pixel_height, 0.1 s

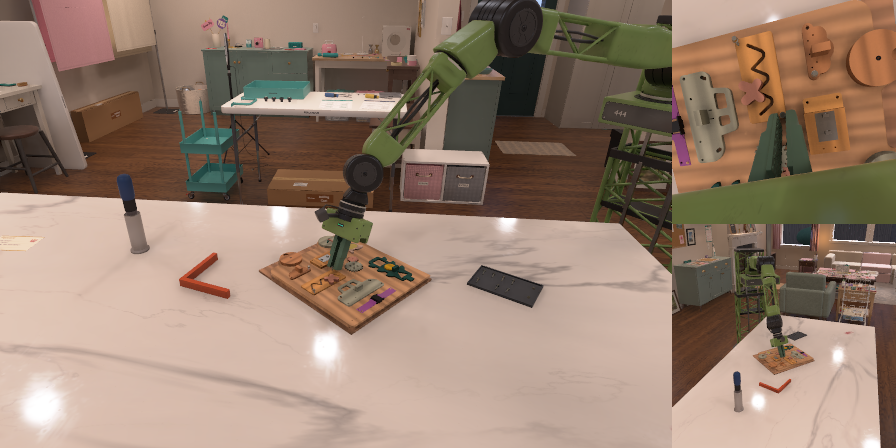R -4 574 880, -28 91 -30, -74 0 68, 8. Base. Camera 593, 0 45 89, 100 0 0

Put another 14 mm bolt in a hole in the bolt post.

R333265032499501499513
